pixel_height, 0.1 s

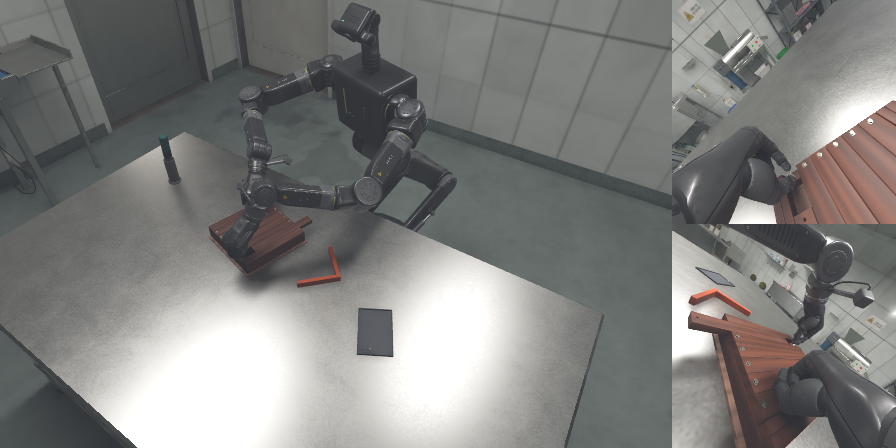R -253 1022 1148, -1 93 -36, -7 -36 -93, 0, tips 34 68 99, 21 43 63, 5 40 64, -10 38 59, -22 37 55. L -287 999 942, 0 100 0, 75 0 66, 1, tips 15 -34 125, 16 -56 125, 7 -45 70, -10 -41 62, -22 -41 56. Base. Camera 1059, 0 68 73, 100 -1 0

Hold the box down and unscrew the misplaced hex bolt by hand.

R259217018502501501500t499489509i500499500m500500500r500500501l500500500 L238254058500500500502t496501500i503498500m500500499r500500500l500500500 B500500500
